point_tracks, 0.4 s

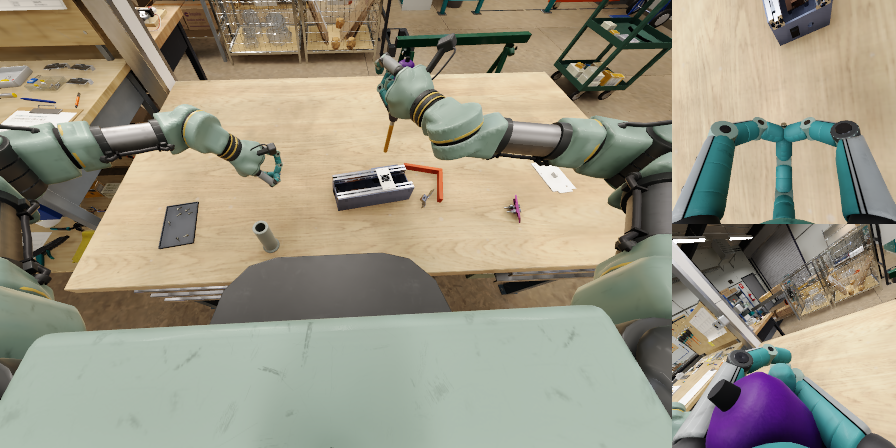R 93 -333 483, -45 -76 46, 42 28 87, 10, tips 0 1 138, -14 -8 57, 19 -13 85. L -171 -143 660, 48 21 85, 40 81 -43, 0, tips 0 8 132, 7 -4 132, -7 -4 131. Base. Camera 598, 0 -49 -87
0: (412.0, 96.2, 0.427)
1: (376.3, 62.0, 0.470)
2: (379.8, 74.2, 0.496)
3: (0.000, 0.001, 0.138)
4: (-0.014, -0.008, 0.057)
5: (0.019, -0.013, 0.085)
10: (243.1, 155.2, 0.558)
11: (277.9, 176.8, 0.656)
12: (276.0, 171.9, 0.664)
13: (0.000, 0.008, 0.132)
14: (0.007, -0.004, 0.132)
15: (-0.007, -0.004, 0.131)
base: (0.000, 0.000, 0.000)

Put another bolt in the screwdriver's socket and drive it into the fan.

0: (360.6, 82.6, 0.415)
1: (328.2, 52.1, 0.462)
2: (332.3, 60.8, 0.479)
3: (0.000, 0.003, 0.136)
4: (0.014, 0.013, 0.021)
5: (-0.021, 0.000, 0.022)
10: (220.7, 163.7, 0.539)
11: (271.0, 165.0, 0.599)
12: (268.5, 161.6, 0.610)
13: (0.000, 0.007, 0.131)
14: (0.004, -0.002, 0.130)
15: (-0.004, -0.003, 0.130)
